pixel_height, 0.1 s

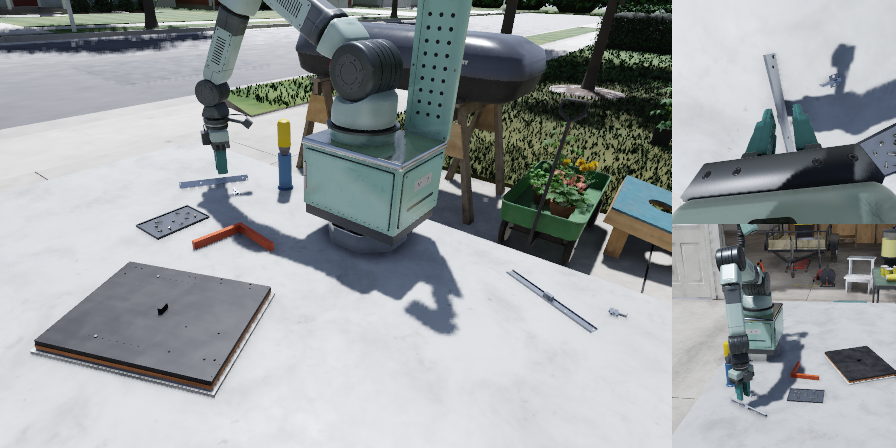R -327 475 1190, 1 100 -1, 38 -1 -93, 26. Camera 527, 1 48 88, 100 -3 0

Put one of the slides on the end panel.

R221169043501500501500
